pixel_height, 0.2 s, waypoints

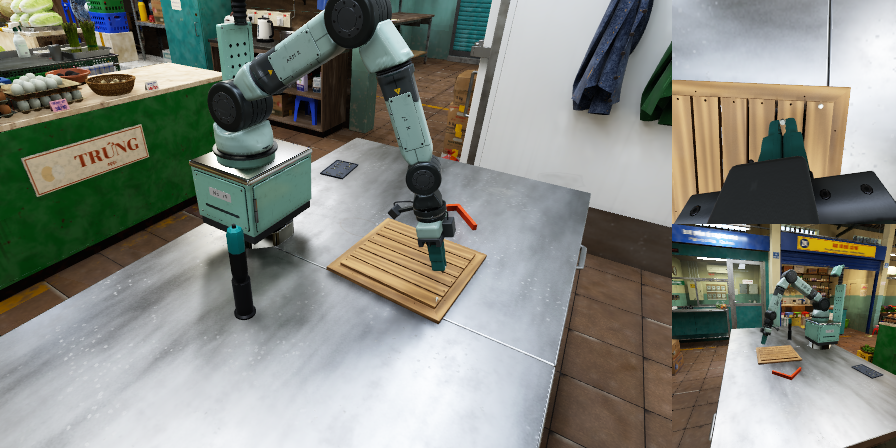R 251 560 731, 27 96 -12, -40 0 -91, 6. Camera 649, 1 53 85, 100 -2 0

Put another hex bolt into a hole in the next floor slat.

R440271075498500494494
